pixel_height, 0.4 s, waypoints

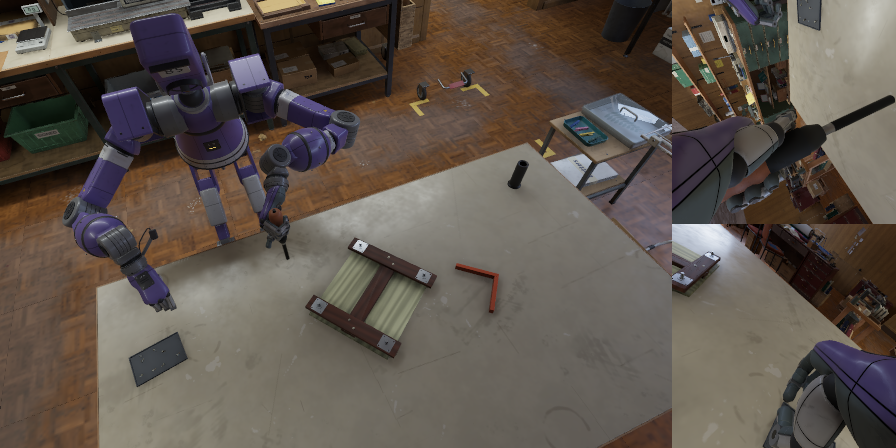R -516 976 497, 1 100 2, 62 1 -79, 0, tips 18 36 104, 19 59 105, 6 43 71, -10 40 63. L -153 807 576, 65 35 -67, 74 -11 66, 0, tips 65 -96 79, 22 -33 77, 6 -29 71, -11 -29 68. Base. Camera 1119, -4 79 61, 100 5 0

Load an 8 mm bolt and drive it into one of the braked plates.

R150346056504525492504t500497502i499503503m500500504r500500503 L291239313500500500500t500500501i500500496m500498494r499498494
